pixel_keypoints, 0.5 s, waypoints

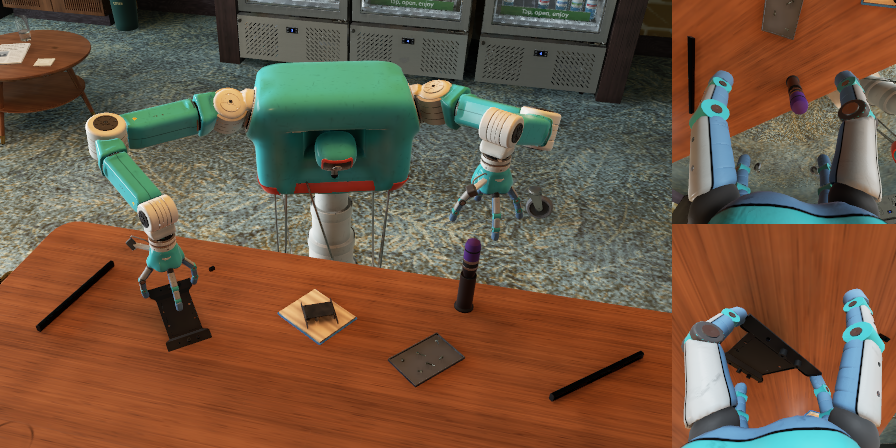R -396 150 1644, -1 81 58, 90 -25 36, 100, tips 0 -58 123, 80 0 120, 0 56 123, -80 0 120. L 327 -19 1495, -1 81 59, -100 4 -7, 126, tips 0 73 123, 73 0 123, 0 -73 123, -73 0 123. Base. Camera 1156, 1 -81 -58

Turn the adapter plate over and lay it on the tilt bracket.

R332521441316594445361574442t500506500i499500500m500492501r499500499 L656415500
